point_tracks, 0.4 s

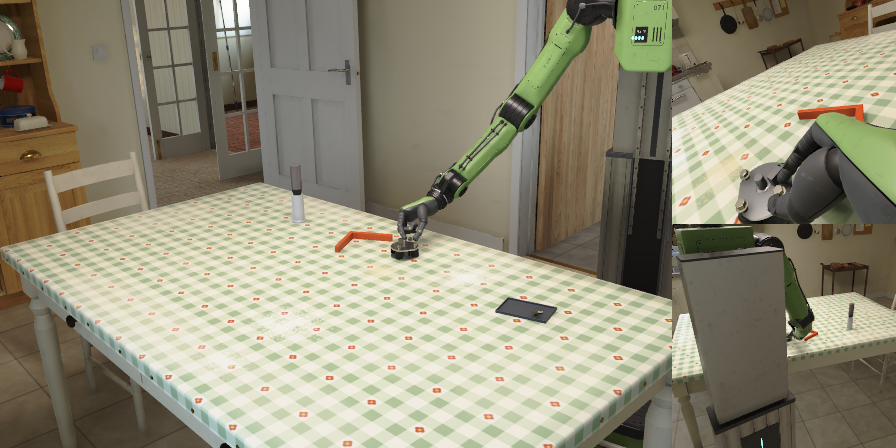R 206 34 1888, -16 83 -53, -97 -3 25, 6, tips 15 32 125, 16 61 125, 7 43 74, -10 40 66. Base. Camera 686, -5 -95 -32
0: (413.4, 200.0, 1.951)
1: (413.7, 235.4, 1.885)
2: (404.5, 235.1, 1.891)
3: (0.015, 0.032, 0.125)
4: (0.016, 0.061, 0.125)
5: (0.007, 0.043, 0.074)
6: (-0.010, 0.040, 0.066)
base: (0.000, 0.000, 0.000)

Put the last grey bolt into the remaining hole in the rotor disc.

0: (413.2, 190.6, 1.944)
1: (413.6, 225.9, 1.878)
2: (403.6, 226.0, 1.887)
3: (0.015, 0.030, 0.125)
4: (0.016, 0.064, 0.125)
base: (0.000, 0.000, -0.001)
